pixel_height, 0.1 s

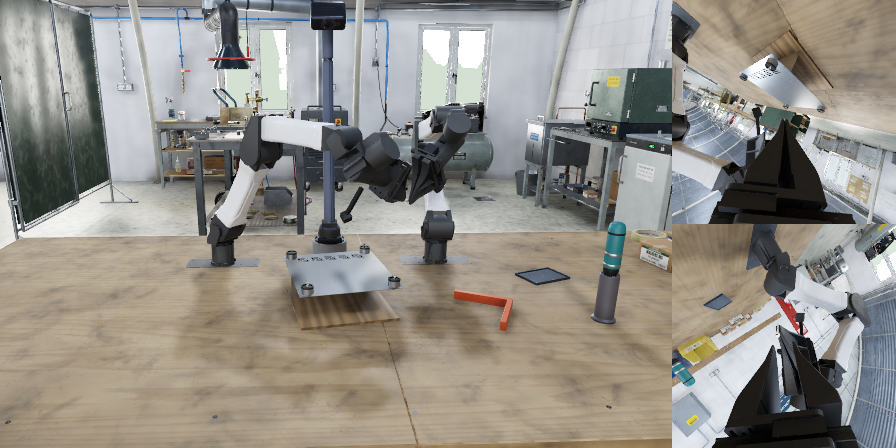R 152 274 1229, 71 27 65, -55 -37 75, 23. L 190 291 1260, -65 60 -47, 71 25 -66, 1. Camera 502, 0 27 96, 100 0 0

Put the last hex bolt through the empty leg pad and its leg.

R398195227500500500500 L409198213498505502499
